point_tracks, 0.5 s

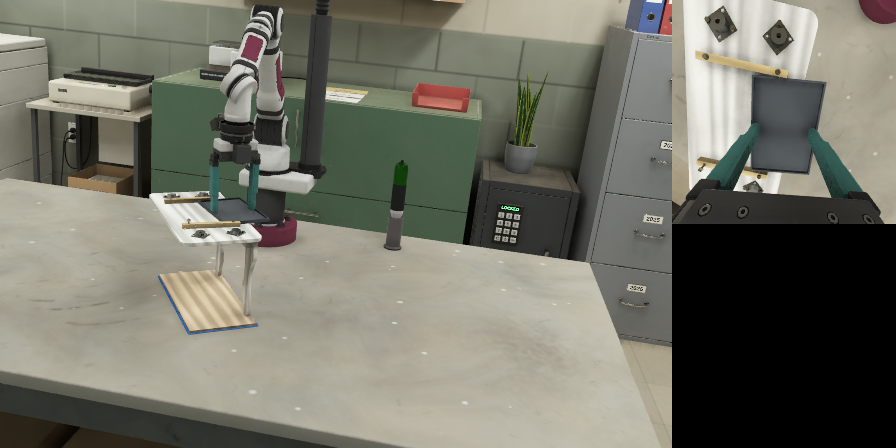R -211 -38 1507, -9 94 32, 86 -9 51, 71. Camera 669, 9 -94 -32
0: (234.9, 147.2, 1.468)
1: (211.3, 206.1, 1.484)
2: (252.4, 202.7, 1.530)

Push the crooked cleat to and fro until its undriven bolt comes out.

0: (234.1, 145.7, 1.467)
1: (213.4, 204.7, 1.484)
2: (249.1, 201.4, 1.526)
